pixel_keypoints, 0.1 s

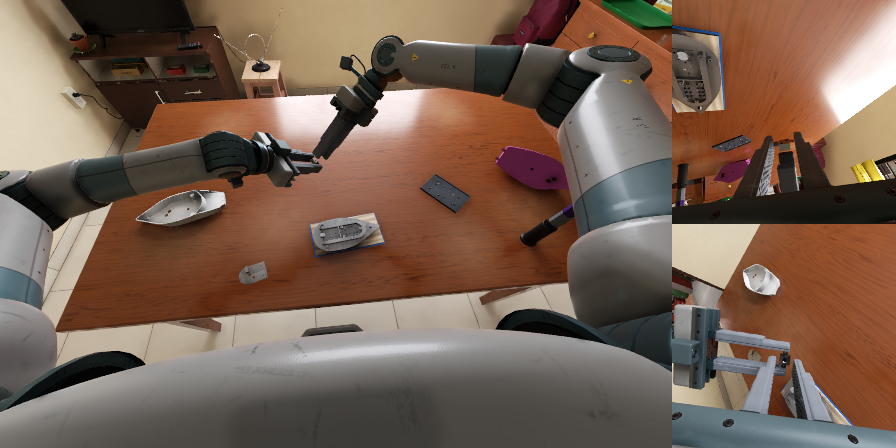R -37 -190 645, -60 62 51, 55 -15 82, 26. L -64 -167 660, 56 -15 82, -58 -78 25, 31. Base. Camera 688, 0 -50 -86

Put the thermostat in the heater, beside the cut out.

R511340506479395506489396506 L444404500472400498480416502
